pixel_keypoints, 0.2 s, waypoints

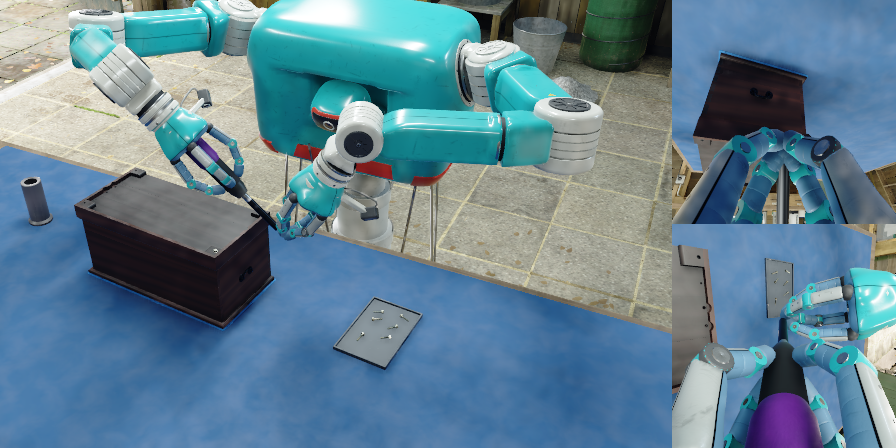R -166 -69 1103, 67 68 29, 19 22 -96, 22, tips 0 -18 122, 18 0 122, 0 17 123, -18 0 122. L -76 10 1135, -52 66 55, 48 75 -45, 0, tips 0 6 124, 6 0 124, 0 -5 123, -5 0 123. Base. Camera 837, 0 -83 -56

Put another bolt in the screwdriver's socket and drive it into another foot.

R341338494393427491398427505t500524484i467497476m501466475r534497475 L490430500t500483489i476500484m500521485r522500484 B500500500
